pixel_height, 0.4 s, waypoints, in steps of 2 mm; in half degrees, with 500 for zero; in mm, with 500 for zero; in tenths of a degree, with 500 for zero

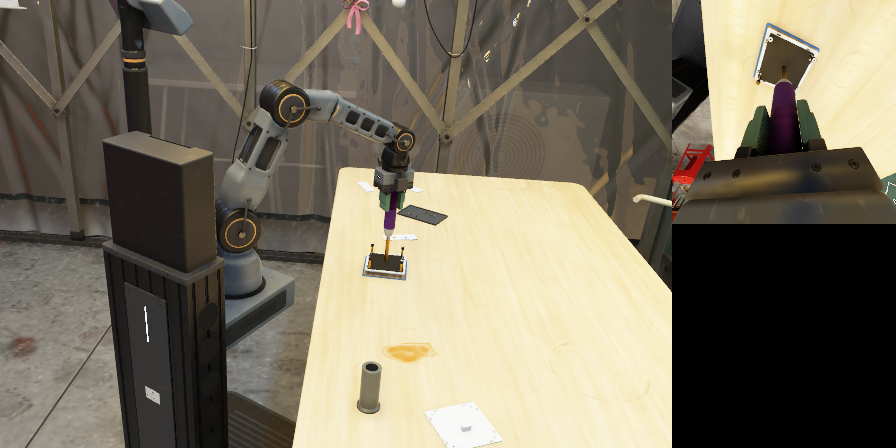R 185 656 1594, 0 100 1, 90 0 44, 32. Base. Camera 1613, 2 41 91, 100 -5 0

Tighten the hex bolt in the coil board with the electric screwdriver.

R390205477500500500468 B500500500
